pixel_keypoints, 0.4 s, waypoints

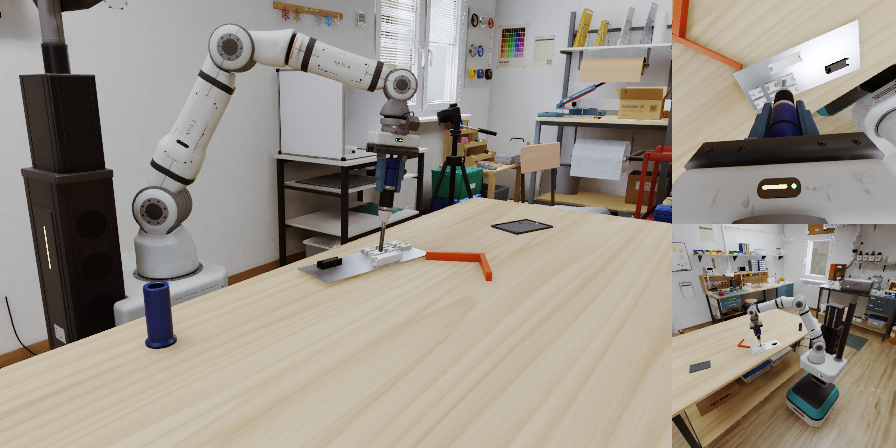R 119 -85 1184, -10 98 17, -92 -2 -40, 33. Base. Camera 1147, 0 -97 -25

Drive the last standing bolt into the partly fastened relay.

R574371531565448513558445524
